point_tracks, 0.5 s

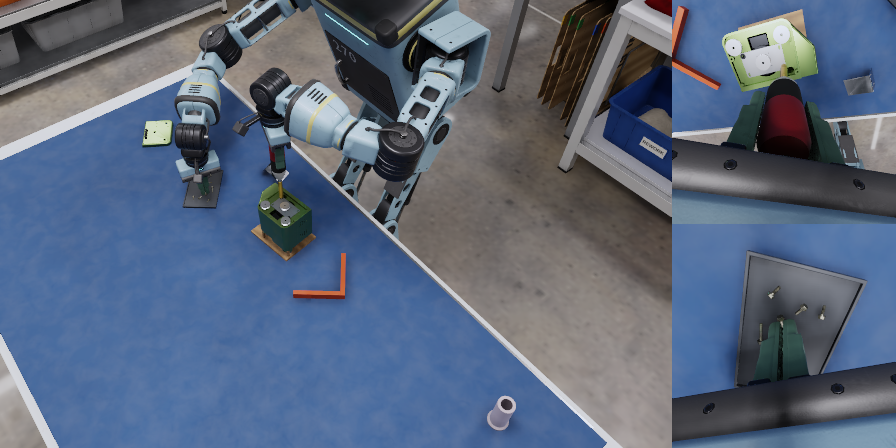R -383 -101 1761, 0 63 78, -91 32 -26, 2. L -143 -162 1474, -1 63 78, -32 -74 59, 37. Base. Camera 1329, 1 -63 -78
0: (196.1, 159.2, 1.667)
1: (206.9, 187.3, 1.764)
2: (199.7, 189.6, 1.758)
10: (272.9, 118.8, 1.381)
11: (273.3, 148.5, 1.491)
12: (279.6, 164.4, 1.457)
base: (0.000, 0.000, 0.000)

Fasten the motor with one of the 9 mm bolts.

0: (196.1, 159.1, 1.667)
1: (206.6, 187.3, 1.763)
2: (200.0, 189.4, 1.758)
10: (271.5, 117.6, 1.382)
11: (272.5, 148.8, 1.490)
12: (277.7, 161.9, 1.462)
